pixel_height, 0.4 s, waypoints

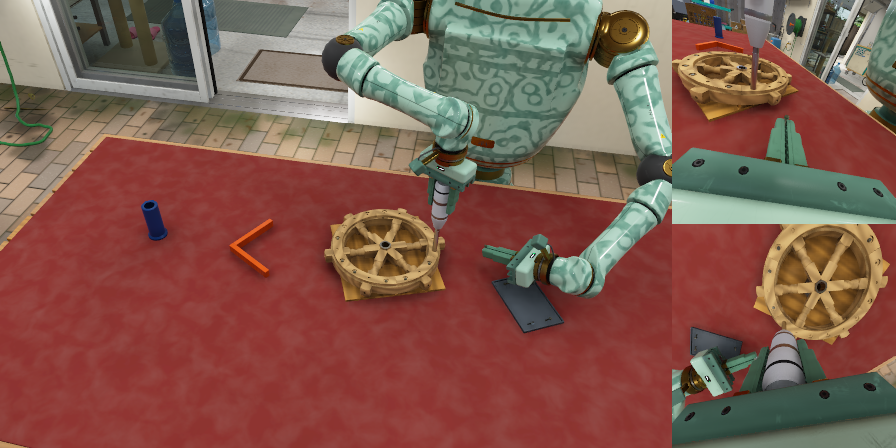R 222 798 927, 0 100 -1, -73 1 68, 37. L 345 931 908, -73 27 63, 65 -1 76, 2. Base. Camera 985, -1 68 73, 100 1 0

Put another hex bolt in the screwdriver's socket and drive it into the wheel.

R440203183501500500490 L488251054500500500499
